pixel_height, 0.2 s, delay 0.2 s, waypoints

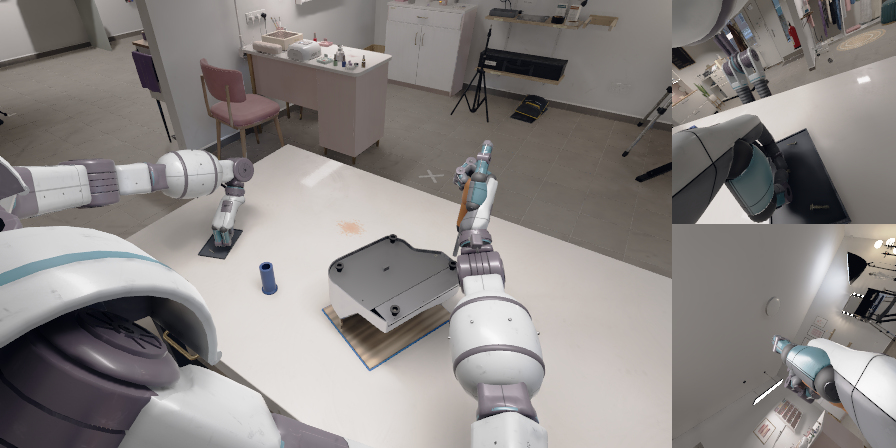R 241 449 762, -59 -30 75, 80 -35 49, 0, tips 84 117 98, 32 54 89, 7 55 87. L -385 879 991, -8 100 -2, 11 3 99, 0, tips 24 -49 133, 28 -64 135, 8 -54 83. Base. Camera 884, -1 63 78, 100 1 0

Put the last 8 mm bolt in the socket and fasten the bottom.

R445164435499500499500t498501500i500500495m499503496 L225240013500501500500t500497498i500502499m500499499 B500500500
